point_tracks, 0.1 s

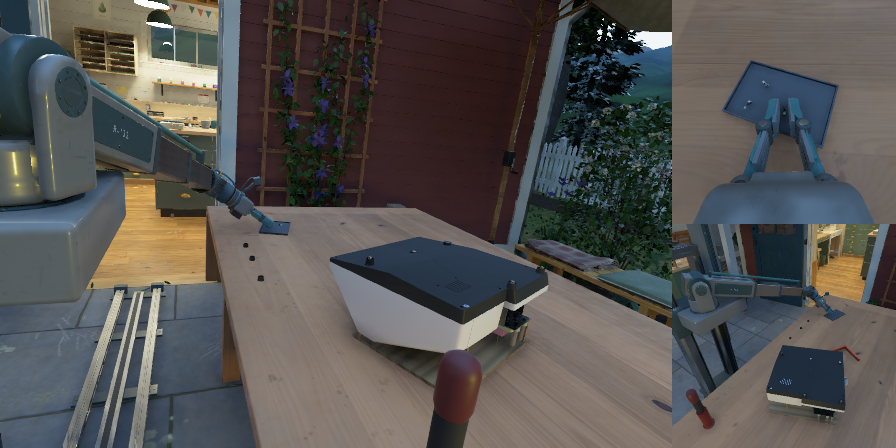R -235 -6 1363, 68 53 50, 41 29 -87, 11. Base. Camera 1163, 10 -96 -26
0: (238.8, 201.8, 1.303)
1: (265.7, 219.9, 1.376)
2: (268.1, 222.5, 1.349)
base: (0.000, 0.000, 0.000)

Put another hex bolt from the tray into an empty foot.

0: (238.8, 202.5, 1.303)
1: (265.7, 220.6, 1.377)
2: (268.0, 223.2, 1.350)
